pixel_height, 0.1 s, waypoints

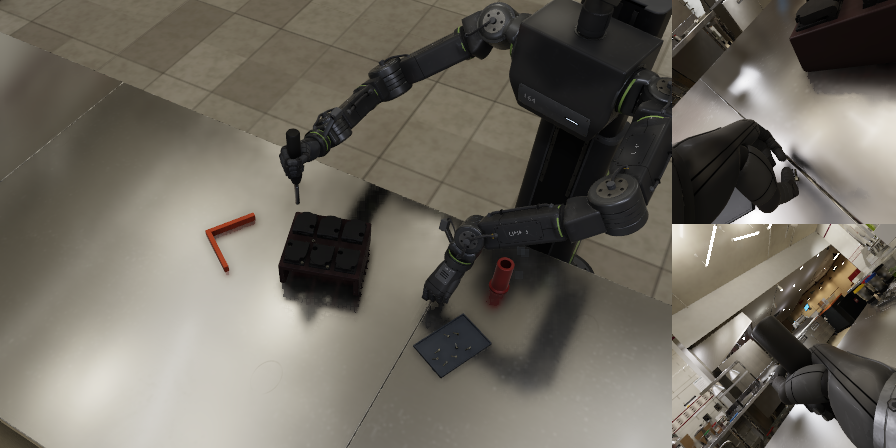R -88 1022 1007, 9 -7 -99, -99 -13 -8, 0, tips 30 53 86, 17 30 60, 5 28 59, -7 25 56, -18 24 54. L 232 1305 895, 13 97 21, 73 -23 64, 3, tips 14 -28 90, 15 -51 92, 5 -37 62, -8 -33 56, -18 -32 50. Base. Camera 1326, 0 76 65, 100 0 0

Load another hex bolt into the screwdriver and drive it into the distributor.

R295172304501500499500t499502499i501508488m499509489r499512487l499510484 L436292020502533506499t500499500i500500500m500500500r500500500l500500499 B500501499
